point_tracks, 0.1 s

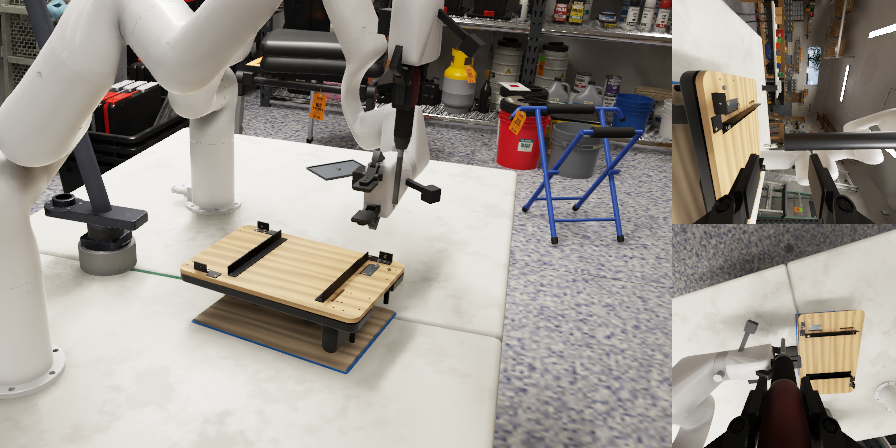R 113 -207 1090, -6 92 40, -50 31 -81, 34. L 48 -38 1175, -38 37 -85, 3 -91 -41, 50. Camera 610, 5 -91 -40
0: (416.2, 10.2, 1.042)
1: (414.7, 87.4, 1.112)
2: (400.2, 93.0, 1.068)
10: (386.9, 177.5, 1.277)
11: (364.9, 180.6, 1.161)
12: (362.8, 219.0, 1.190)

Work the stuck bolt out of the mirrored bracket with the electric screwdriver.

0: (416.0, 9.3, 1.043)
1: (408.5, 88.0, 1.100)
2: (407.0, 90.6, 1.082)
